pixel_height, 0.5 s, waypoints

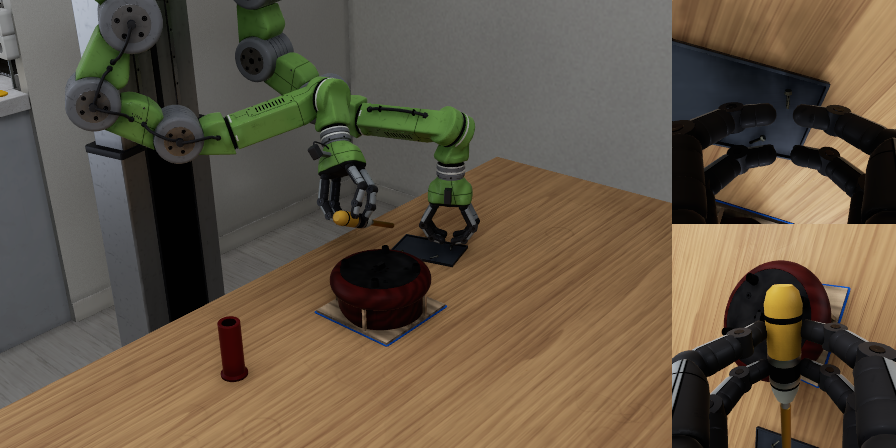R 0 716 1519, 16 76 -63, -81 46 36, 22, tips 18 -19 145, 18 19 145, -18 19 145, -18 -19 145. L 208 855 1665, -2 100 -8, 97 0 -24, 11, tips 18 14 130, 18 -14 130, -18 -13 130, -18 13 130. Base. Camera 883, -2 43 90, 100 4 0

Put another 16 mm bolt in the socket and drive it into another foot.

R338230110547543491485t500527486i500459474m500459474r500538479 L448241028t500499500i500501500m500500500r500500500 B500500500
